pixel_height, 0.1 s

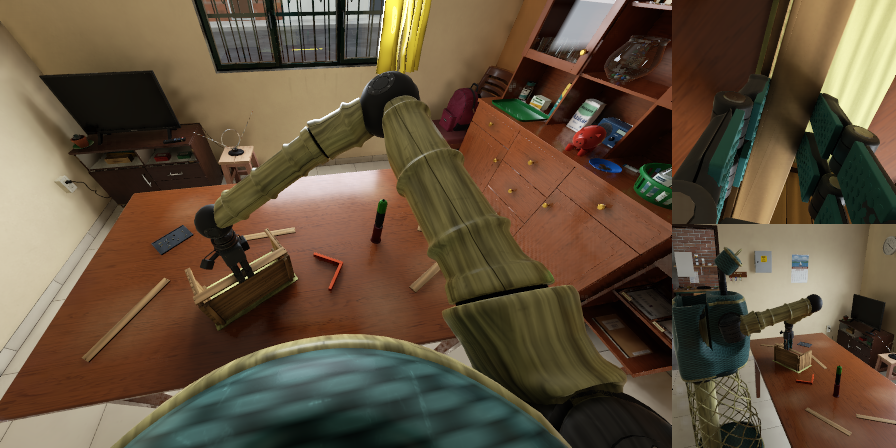R -302 657 393, 1 100 -1, -61 2 79, 31. Base. Head -10 48. Camera 839, 0 74 67, 100 0 0

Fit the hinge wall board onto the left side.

R242270178494500495497 B500500500
